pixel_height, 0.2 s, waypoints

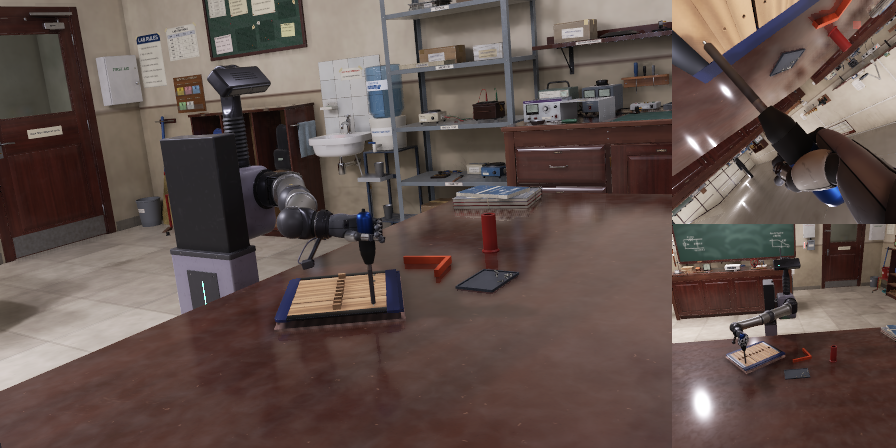R 51 342 1455, 60 10 -80, 79 7 61, 0, tips 13 44 101, 18 47 102, 4 34 102, -9 38 97. Base. Camera 526, -2 20 98, 99 11 0

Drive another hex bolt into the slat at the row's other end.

R377238182500500500500t505521488i498481489m500500501r500499499 B500500500
